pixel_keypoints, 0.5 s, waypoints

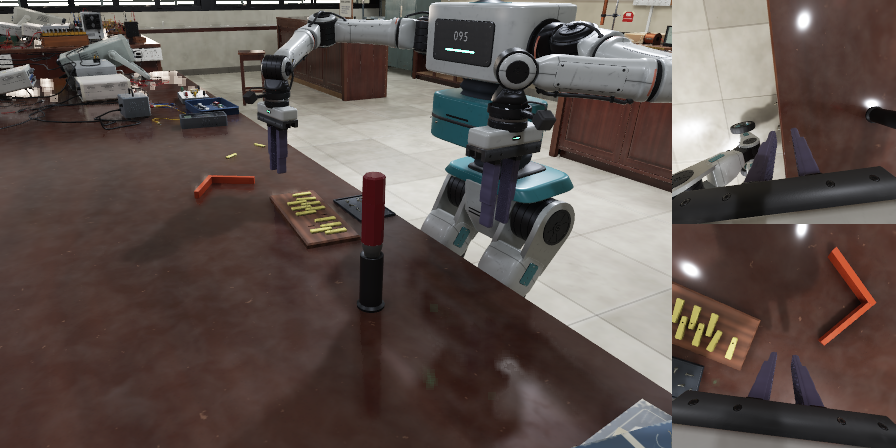R -156 -154 1404, -3 91 40, -60 -34 73, 27. L 286 -12 937, 0 91 41, -88 19 -44, 27. Base. Camera 489, 0 -91 -40

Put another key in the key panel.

R423335566429400565417393563 L665393500 B500500500
